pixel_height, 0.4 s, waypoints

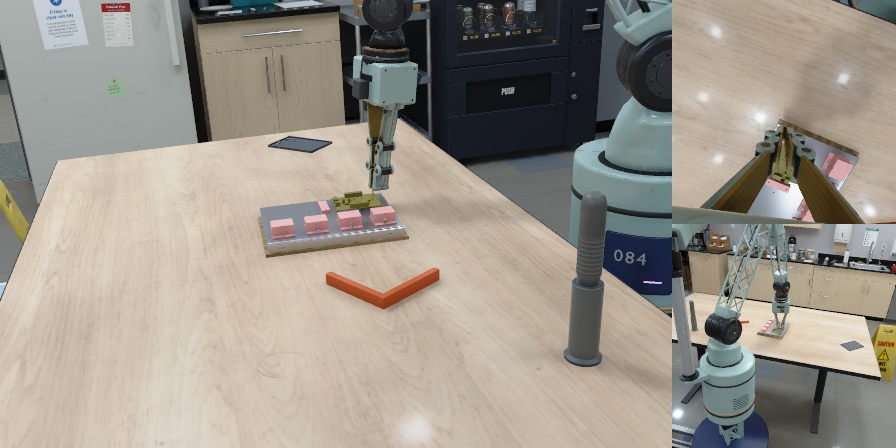R 56 487 1423, -9 100 0, 42 4 -91, 5. Base. Camera 550, -2 38 93, 100 6 0

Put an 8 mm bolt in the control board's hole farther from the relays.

R378179060500500500495 B500500500
